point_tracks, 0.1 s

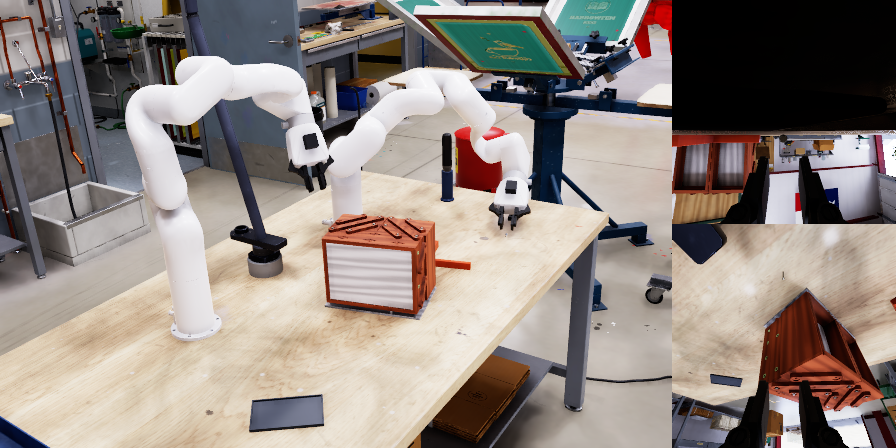R -55 -113 1877, 24 97 -6, 92 -21 32, 26. L 523 -9 2152, -27 77 -57, 94 8 -34, 25. Camera 907, -7 -92 -39
0: (303.5, 137.1, 1.884)
1: (306.2, 182.1, 1.869)
2: (322.4, 178.8, 1.884)
10: (511.7, 190.7, 2.220)
11: (514.1, 220.7, 2.144)
12: (498.9, 219.5, 2.159)

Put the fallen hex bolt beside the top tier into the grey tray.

0: (303.6, 137.5, 1.884)
1: (306.3, 182.5, 1.870)
2: (322.4, 179.2, 1.884)
